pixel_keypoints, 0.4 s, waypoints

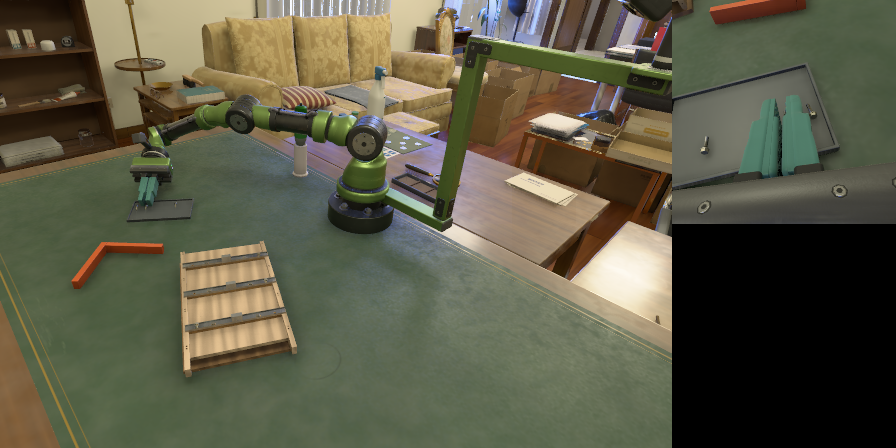R -485 -62 1085, 6 85 -53, -99 0 -10, 7. Camera 1331, 5 -85 -53

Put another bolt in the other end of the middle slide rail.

R318407498314461497306461498
